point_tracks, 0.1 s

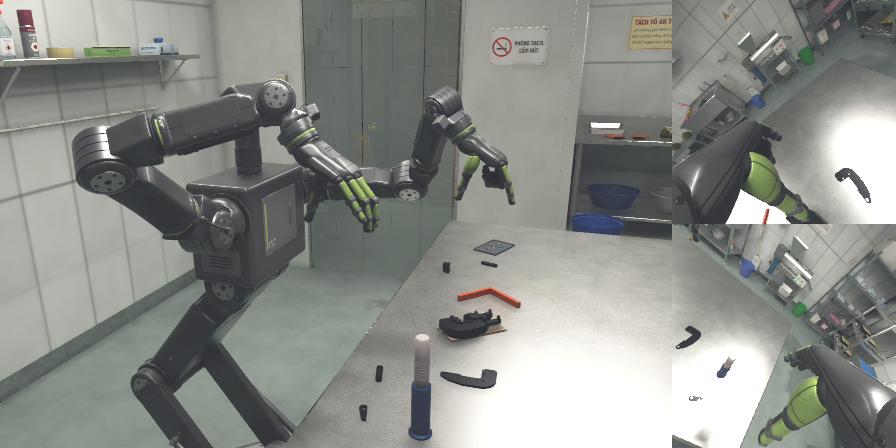R 7 -8 960, 2 96 30, 92 10 -38, 96, tips 15 -12 123, 21 106 124, 4 106 125, -13 107 122, -28 104 102. L 328 -58 1228, 2 95 30, -92 -10 38, 70, tips 15 11 123, 15 -103 124, 6 -43 74, -10 -40 66, -22 -39 60. Base. Camera 749, -2 -95 -30
0: (337.5, 148.4, 0.924)
1: (308.4, 215.0, 0.982)
2: (371.0, 221.3, 0.938)
3: (0.015, -0.012, 0.123)
4: (0.021, 0.106, 0.124)
5: (0.004, 0.106, 0.125)
6: (-0.013, 0.107, 0.122)
7: (-0.028, 0.104, 0.102)
10: (487.9, 141.7, 1.193)
11: (464.0, 194.8, 1.245)
12: (505.8, 198.1, 1.212)
13: (0.015, 0.011, 0.123)
14: (0.015, -0.103, 0.124)
15: (0.006, -0.043, 0.074)
16: (-0.010, -0.040, 0.066)
17: (-0.022, -0.039, 0.060)
base: (0.000, 0.000, 0.000)

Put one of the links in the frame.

0: (337.5, 148.4, 0.924)
1: (308.4, 215.0, 0.982)
2: (371.0, 221.4, 0.938)
10: (484.2, 144.2, 1.189)
11: (466.7, 197.7, 1.241)
12: (499.5, 199.9, 1.210)
13: (0.015, 0.000, 0.124)
14: (0.015, -0.087, 0.120)
17: (-0.021, -0.039, 0.060)
